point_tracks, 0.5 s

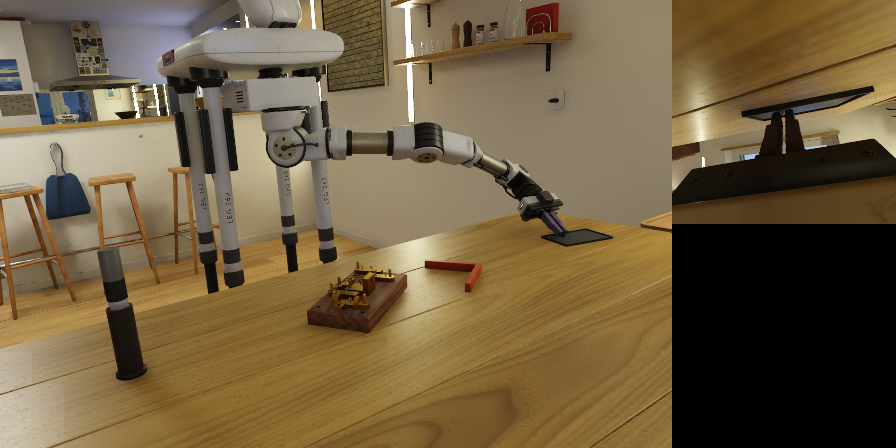R 611 18 1318, 32 71 -62, 94 -14 31, 6. Base. Camera 399, -7 -97 -24
0: (533.8, 199.7, 1.393)
1: (555.4, 230.5, 1.314)
2: (562.9, 229.0, 1.322)
base: (0.000, 0.000, 0.000)

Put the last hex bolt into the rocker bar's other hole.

0: (533.6, 185.6, 1.380)
1: (555.5, 216.0, 1.302)
2: (562.5, 214.8, 1.309)
